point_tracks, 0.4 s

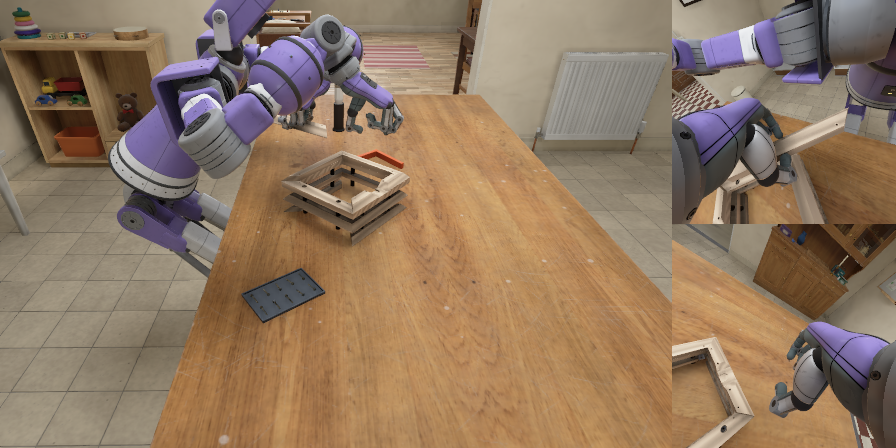R 79 -189 939, 0 83 56, 99 9 -12, 26, tips 16 18 106, 16 75 107, 6 44 74, -10 40 66. L -100 -243 1109, -14 73 67, 65 -44 62, 16, tips 17 -25 106, 17 -68 107, 6 -45 63, -10 -43 56. Base. Camera 638, 1 -83 -56
0: (374.8, 78.2, 0.872)
1: (361.0, 134.4, 0.942)
2: (382.5, 135.7, 0.936)
3: (0.016, 0.018, 0.106)
4: (0.016, 0.075, 0.107)
5: (0.006, 0.044, 0.074)
6: (-0.010, 0.040, 0.066)
10: (299.4, 81.9, 1.029)
11: (300.5, 124.6, 1.121)
12: (290.4, 129.0, 1.098)
13: (0.017, -0.025, 0.106)
14: (0.017, -0.068, 0.107)
15: (0.006, -0.045, 0.063)
16: (-0.010, -0.043, 0.056)
base: (0.000, 0.000, 0.000)

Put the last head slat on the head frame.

0: (374.8, 78.2, 0.872)
1: (361.0, 134.4, 0.942)
2: (382.7, 135.7, 0.936)
6: (-0.010, 0.041, 0.065)
10: (299.4, 81.8, 1.029)
11: (298.4, 125.5, 1.116)
12: (292.5, 128.1, 1.103)
13: (0.017, -0.031, 0.104)
14: (0.019, -0.060, 0.104)
base: (0.000, -0.058, 0.000)
